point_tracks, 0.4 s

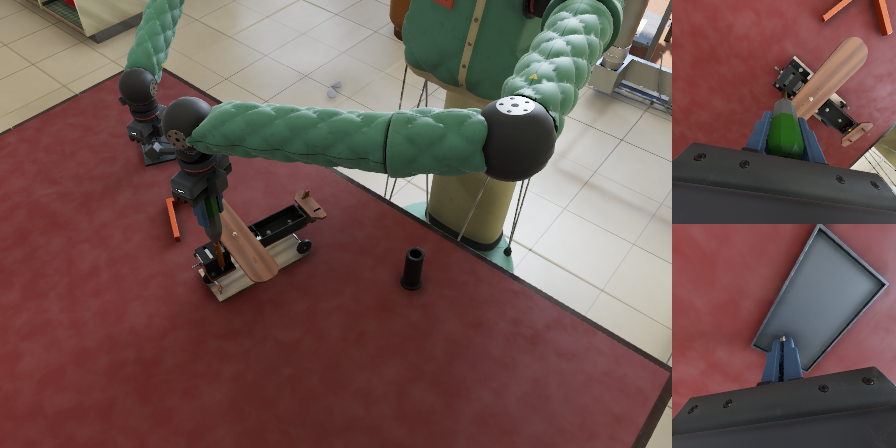R -475 -191 1568, 1 67 74, 43 -67 60, 3. L -236 -20 1104, 0 68 74, 48 -65 59, 33. Camera 1057, 0 -67 -74
0: (145.7, 115.1, 1.479)
1: (154.1, 154.1, 1.561)
2: (159.4, 149.0, 1.575)
10: (198.3, 164.3, 1.016)
11: (217.9, 203.2, 1.120)
12: (200.6, 221.3, 1.089)

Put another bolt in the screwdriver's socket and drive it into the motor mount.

0: (143.1, 111.5, 1.443)
1: (155.4, 152.5, 1.521)
2: (158.8, 147.7, 1.534)
10: (199.4, 167.0, 1.021)
11: (216.6, 207.7, 1.121)
12: (203.7, 221.2, 1.098)
